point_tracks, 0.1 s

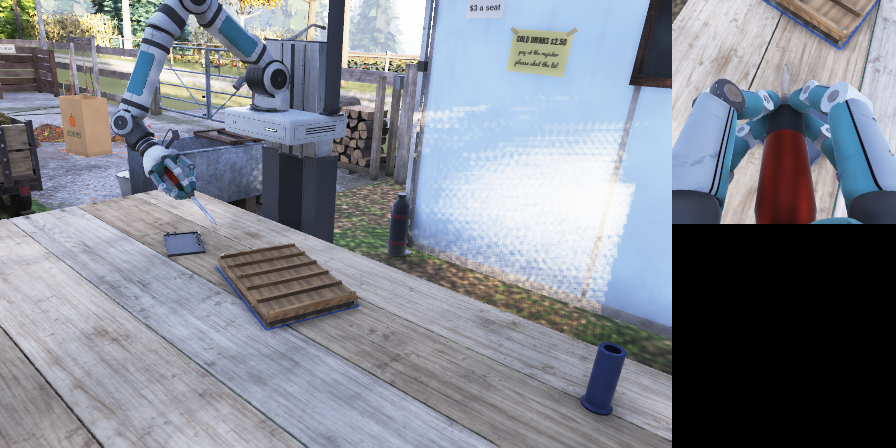R -411 -91 1330, 68 73 -9, -73 66 -17, 21, tips 0 -19 145, 18 -6 146, 11 15 145, -10 14 145, -16 -5 146. Base. Camera 1293, 5 -94 -34
0: (157.4, 158.3, 1.340)
1: (191.4, 184.9, 1.333)
2: (179.8, 194.5, 1.326)
3: (0.000, -0.019, 0.145)
4: (0.018, -0.006, 0.146)
5: (0.011, 0.015, 0.145)
6: (-0.010, 0.014, 0.145)
7: (-0.016, -0.005, 0.146)
base: (0.000, 0.000, 0.000)

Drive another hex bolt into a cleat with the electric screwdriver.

0: (163.6, 155.8, 1.280)
1: (198.4, 187.0, 1.294)
2: (190.8, 193.1, 1.287)
3: (0.003, 0.001, 0.132)
4: (-0.011, 0.007, 0.124)
5: (-0.004, -0.011, 0.124)
6: (0.008, -0.009, 0.124)
7: (0.007, 0.002, 0.131)
